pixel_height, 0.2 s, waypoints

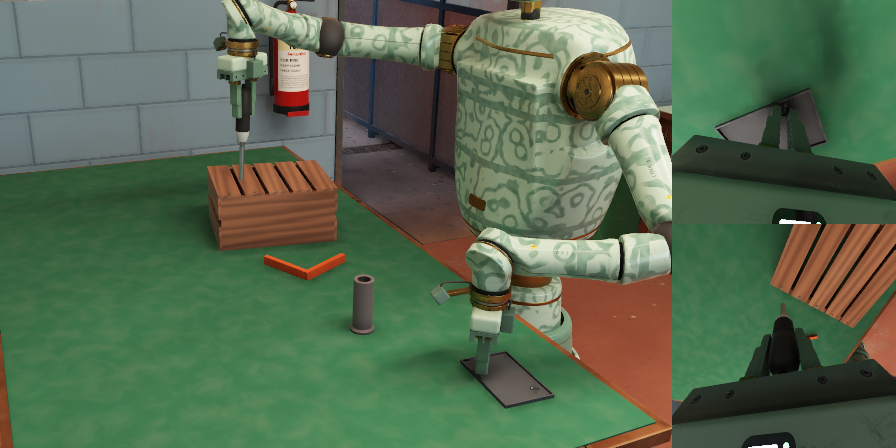R -193 399 1646, -1 100 0, 58 1 81, 31. L 271 722 1156, 0 100 0, 27 0 96, 11. Base. Camera 741, 1 37 93, 100 -2 0

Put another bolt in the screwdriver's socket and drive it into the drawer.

R259112346500500499469 L482366014500501500497 B500500500
